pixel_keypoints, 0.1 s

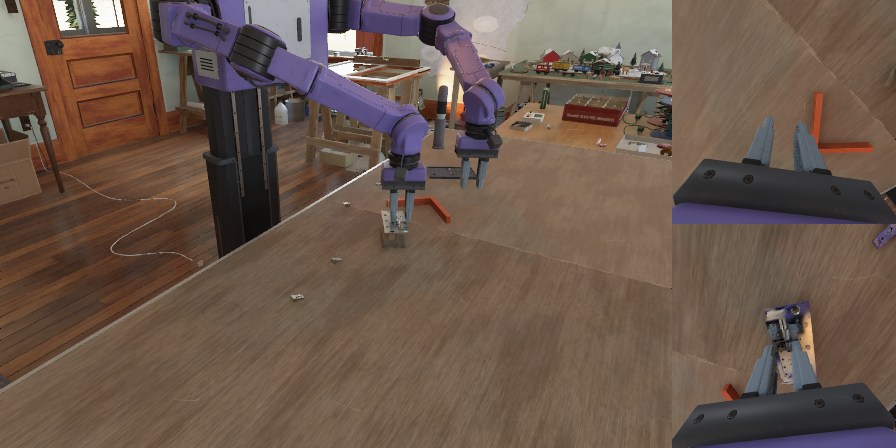R 150 -21 1080, 0 90 44, -100 -1 2, 23. L 342 -104 1168, 0 90 44, -100 -2 4, 29. Base. Camera 524, 0 -89 -45

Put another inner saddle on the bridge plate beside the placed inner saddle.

R566416502567487502559487501 B500500500
